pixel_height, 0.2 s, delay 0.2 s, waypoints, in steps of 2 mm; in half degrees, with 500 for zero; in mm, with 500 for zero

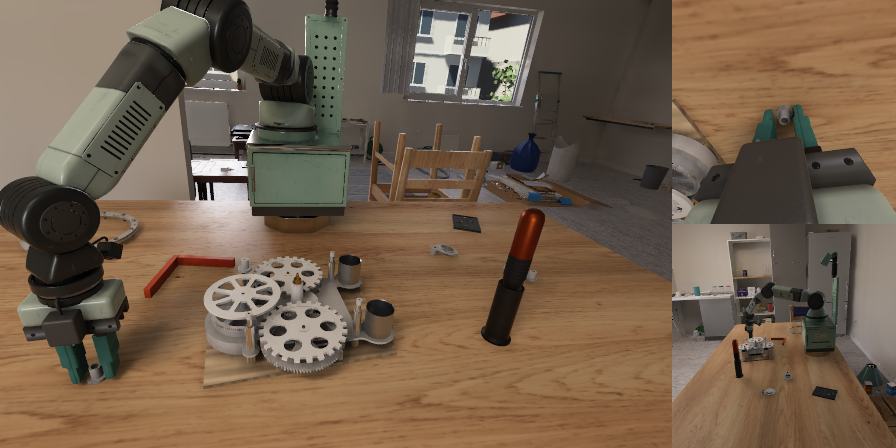R -303 380 345, 0 100 0, -97 0 -25, 28. Camera 1158, 2 40 92, 100 -6 0

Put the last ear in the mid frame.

R094366389500500500472
